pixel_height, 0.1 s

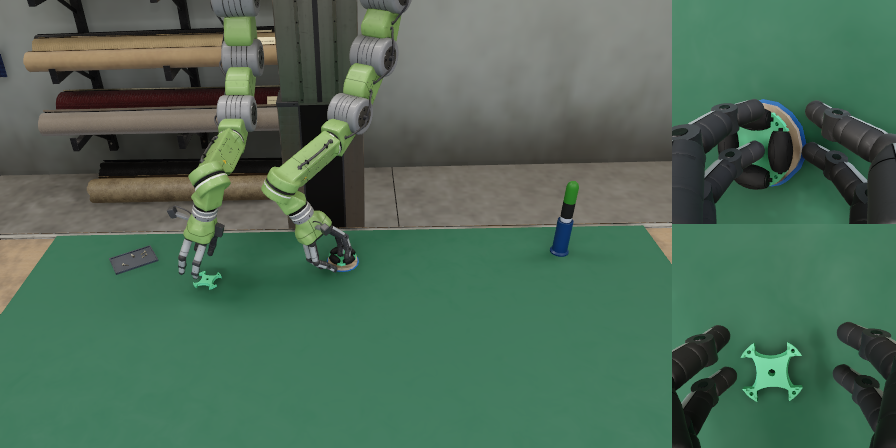R -386 905 1217, -29 96 6, 20 0 98, 79, tips 18 -48 147, 18 48 147, -18 48 147, -18 -47 147. L -32 931 1237, 50 87 -5, -71 37 -59, 30, tips 18 23 147, 18 -23 147, -18 -23 147, -18 23 146. Base. Camera 963, -2 55 83, 100 3 0

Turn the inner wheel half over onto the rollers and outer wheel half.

R196259058500500501501t500500500i500500500m500500500r500500500 L335258034t500499500i500500500m500500500r500500500 B500500500
